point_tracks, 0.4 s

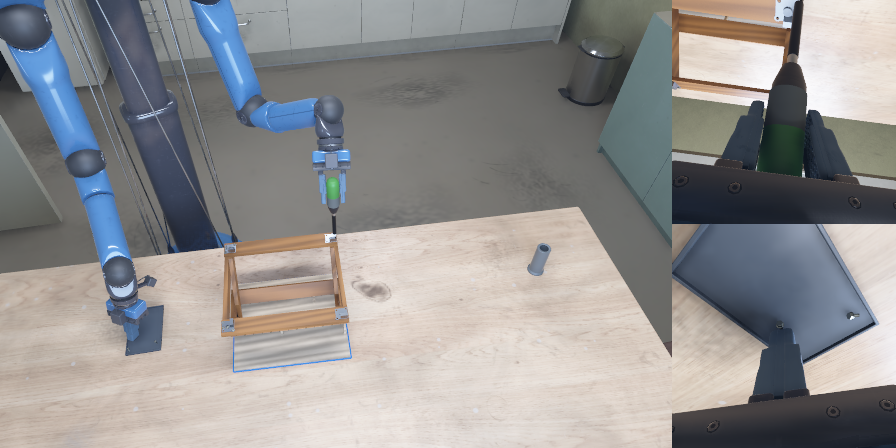R -565 306 1452, -6 83 55, 94 24 -26, 0. L -7 -65 1340, 5 99 13, 100 -5 1, 38. Base. Camera 2051, -3 -67 -74
0: (124.7, 300.9, 1.385)
1: (128.7, 332.1, 1.454)
2: (134.8, 334.3, 1.449)
10: (329.9, 150.4, 1.325)
11: (343.6, 197.0, 1.340)
12: (321.0, 198.2, 1.340)
base: (0.000, 0.000, 0.000)

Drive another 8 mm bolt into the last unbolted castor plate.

0: (122.9, 300.8, 1.378)
1: (125.3, 331.6, 1.449)
2: (135.0, 335.0, 1.440)
10: (329.9, 150.2, 1.324)
11: (341.7, 196.9, 1.340)
12: (322.8, 197.9, 1.340)
